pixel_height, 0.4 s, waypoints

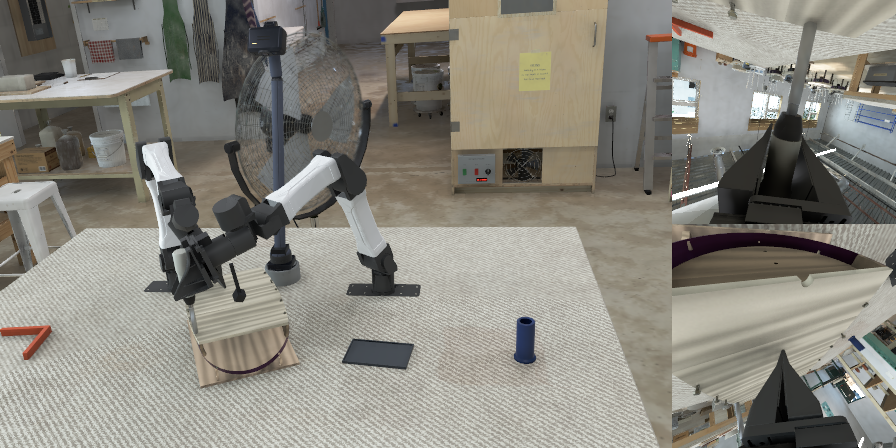R -339 723 1461, 54 78 -32, 77 -31 55, 0. L -388 633 1249, -88 28 -38, 39 0 -92, 29. Camera 852, -3 37 93, 100 8 0

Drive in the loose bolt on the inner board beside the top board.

R222283129500500500500 L177292219500500500490
